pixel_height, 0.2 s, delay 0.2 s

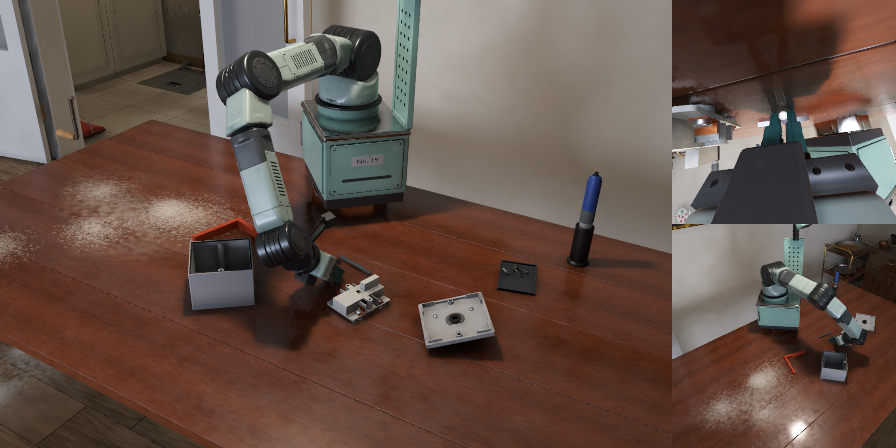R 2 802 1216, 44 67 60, -81 0 59, 11. Camera 820, 0 49 87, 100 -1 0

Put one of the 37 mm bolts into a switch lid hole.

R334261046502505510489
